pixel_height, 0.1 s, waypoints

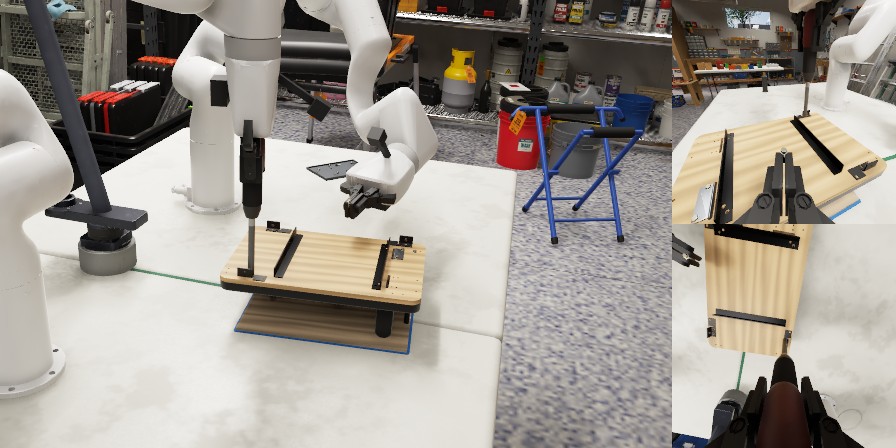R -102 329 952, 0 100 1, 0 1 -100, 34. L 58 454 1113, -49 18 -85, -86 1 50, 2. Camera 610, 2 40 91, 100 -5 0

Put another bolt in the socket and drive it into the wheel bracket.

R251160280500500501466 L355203157500500500498
